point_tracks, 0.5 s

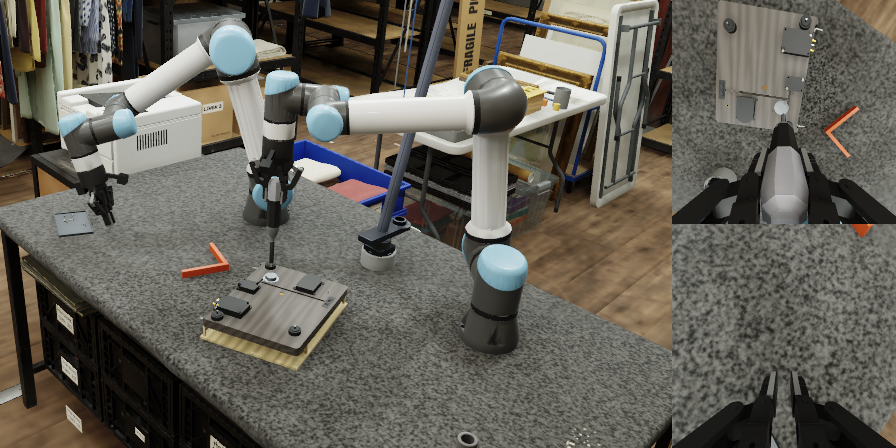R -646 -21 2066, 24 90 36, -7 38 -92, 14. L -150 -76 1787, -9 90 43, -97 -19 18, 32. Camera 1032, 9 -89 -44
0: (92.3, 176.4, 2.023)
1: (109.4, 213.4, 2.081)
2: (105.1, 217.9, 2.050)
10: (276.9, 146.0, 1.735)
11: (263.9, 190.2, 1.792)
12: (284.2, 194.0, 1.783)

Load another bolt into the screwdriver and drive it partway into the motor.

0: (74.0, 168.5, 2.072)
1: (82.4, 205.0, 2.136)
2: (78.7, 209.3, 2.108)
10: (276.9, 145.5, 1.735)
11: (265.9, 190.1, 1.791)
12: (282.3, 193.2, 1.783)
